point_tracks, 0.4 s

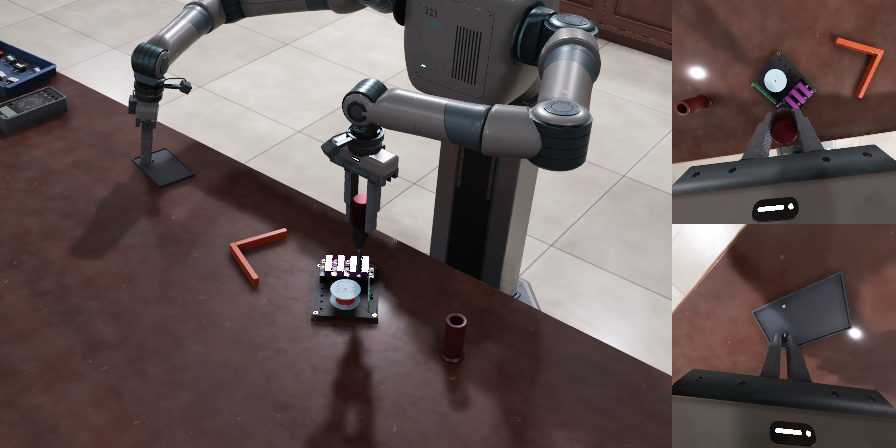R -465 -165 2219, -16 80 58, 8 59 -80, 10. L 49 -7 1764, -2 80 59, -76 -40 52, 37. Base. Camera 1217, 2 -80 -60
0: (147.0, 112.6, 2.150)
1: (145.6, 152.1, 2.231)
2: (144.5, 158.7, 2.207)
10: (362.5, 167.3, 1.693)
11: (348.8, 213.3, 1.779)
12: (371.6, 225.1, 1.749)
base: (0.000, 0.000, 0.000)

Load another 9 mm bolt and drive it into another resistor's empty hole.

0: (147.2, 114.2, 2.151)
1: (145.7, 153.4, 2.233)
2: (144.7, 160.1, 2.208)
10: (362.9, 169.3, 1.695)
11: (350.8, 216.1, 1.779)
12: (369.6, 225.9, 1.754)
